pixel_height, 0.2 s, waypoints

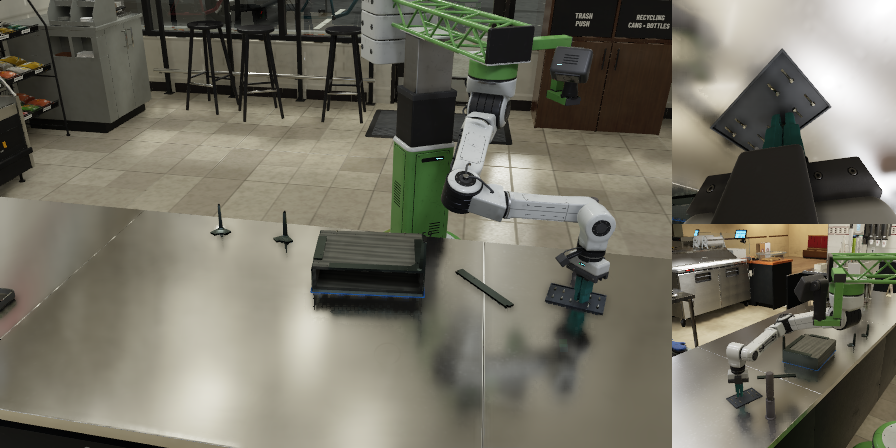R 655 940 1417, 1 100 0, 51 0 -86, 6. Base. Camera 965, 0 45 89, 100 1 0

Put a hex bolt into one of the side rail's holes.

R582296025500532500494 B500500500
